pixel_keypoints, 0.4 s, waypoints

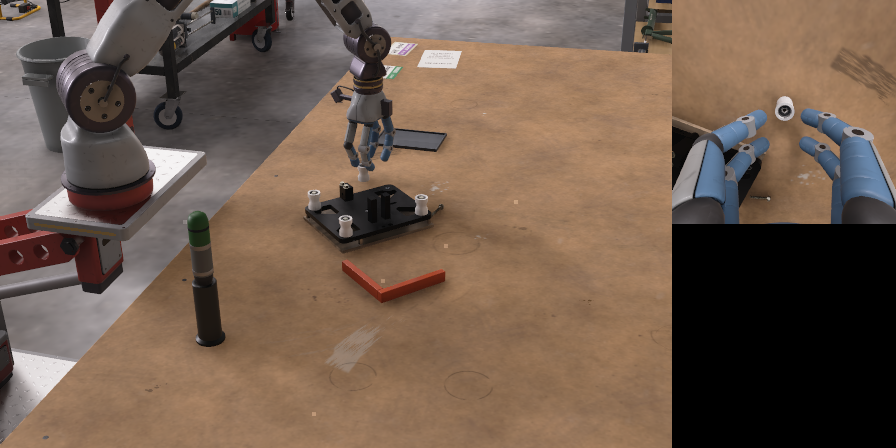R 71 -138 2136, 4 89 46, 57 -40 72, 37, tips 19 -26 146, 18 27 147, -18 26 147, -18 -26 147. Base. Camera 928, -4 -88 -46

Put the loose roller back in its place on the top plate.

R531339507526425508540411506t500500500i500500500m500500500r500501500 B500500500
